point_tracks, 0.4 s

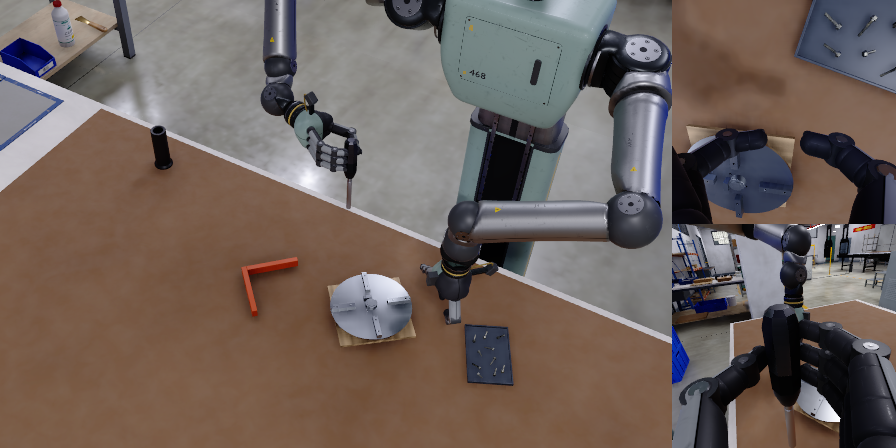R 26 -151 1768, 69 57 -45, -72 49 -48, 23, tips 0 -21 145, 23 19 146, 0 19 146, -23 19 147. L 233 177 1754, -4 61 79, 17 78 -60, 26, tips 0 22 129, 23 -103 129, 0 -21 130, -23 -101 131. Base. Camera 1477, 2 -68 -73
0: (309.7, 123.9, 1.821)
1: (354.2, 148.4, 1.778)
2: (340.0, 157.3, 1.758)
3: (0.000, -0.021, 0.145)
4: (0.023, 0.019, 0.146)
5: (0.000, 0.019, 0.146)
6: (-0.023, 0.019, 0.147)
10: (452.3, 274.0, 1.660)
11: (446.3, 314.6, 1.740)
12: (440.9, 296.6, 1.768)
13: (0.000, 0.022, 0.129)
14: (0.023, -0.103, 0.129)
15: (0.000, -0.021, 0.130)
16: (-0.023, -0.101, 0.131)
base: (0.000, 0.000, 0.000)

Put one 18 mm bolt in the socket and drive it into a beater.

0: (314.3, 126.2, 1.818)
1: (356.7, 152.1, 1.771)
2: (347.7, 157.4, 1.757)
3: (0.000, 0.005, 0.132)
4: (0.023, 0.004, 0.140)
5: (0.000, 0.006, 0.142)
6: (-0.023, 0.004, 0.141)
10: (458.9, 276.1, 1.654)
11: (451.6, 315.3, 1.737)
12: (448.3, 300.6, 1.760)
13: (0.000, 0.018, 0.129)
14: (0.023, -0.102, 0.129)
15: (0.000, -0.016, 0.130)
16: (-0.023, -0.103, 0.129)
